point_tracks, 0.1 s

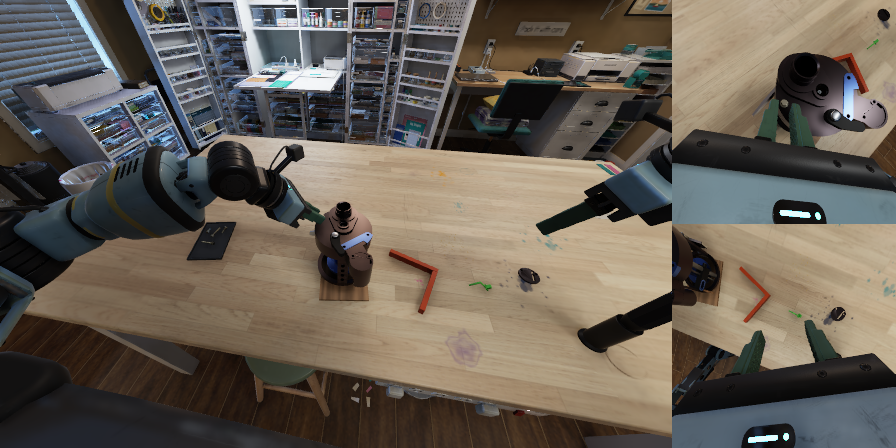R 357 -6 355, -16 42 89, 91 -30 30, 56. L -45 -20 513, 56 30 77, 48 64 -60, 17. Base. Head 10 45. Camera 518, 0 -71 -70
0: (674.6, 171.4, 0.248)
1: (545.5, 226.3, 0.344)
2: (574.3, 212.2, 0.367)
10: (275.1, 193.0, 0.420)
11: (318.9, 219.2, 0.502)
12: (312.0, 209.4, 0.524)
base: (0.000, 0.000, 0.000)
head: (0.171, 0.781)

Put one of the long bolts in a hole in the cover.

0: (675.2, 171.3, 0.248)
1: (545.7, 226.3, 0.343)
2: (574.6, 212.2, 0.366)
10: (270.4, 185.0, 0.403)
11: (316.4, 213.5, 0.485)
12: (309.4, 203.6, 0.507)
